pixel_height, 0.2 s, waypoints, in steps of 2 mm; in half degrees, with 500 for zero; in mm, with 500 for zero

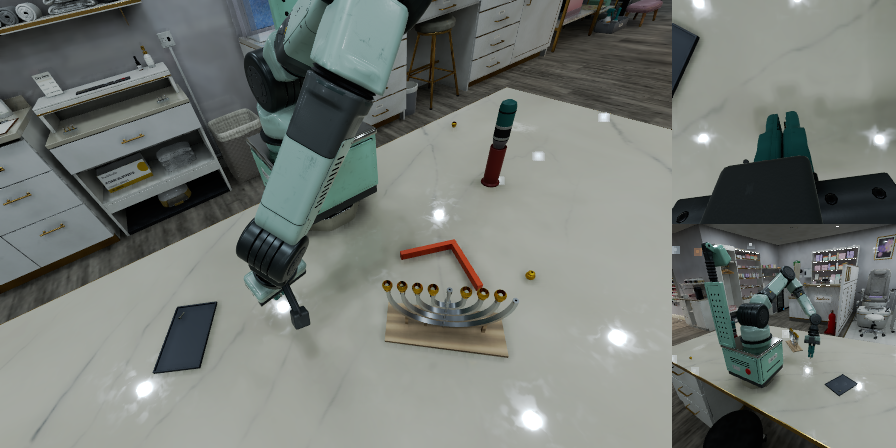R -190 486 345, -29 90 33, 76 0 65, 6. Camera 1330, -10 68 72, 99 15 0

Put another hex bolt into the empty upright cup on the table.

R302282426492483491497
